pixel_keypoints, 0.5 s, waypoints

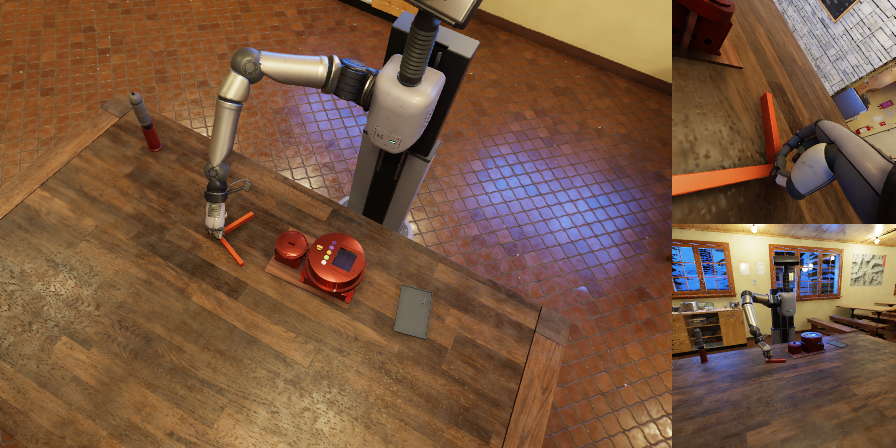R -344 29 1286, -10 55 83, -7 83 -55, 0, tips 15 34 90, 16 45 91, 5 36 56, -8 35 50. Base. Camera 1168, 10 -51 -85

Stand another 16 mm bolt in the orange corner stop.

R380481505t500502499i500497498m500500500r500500500 B500500500
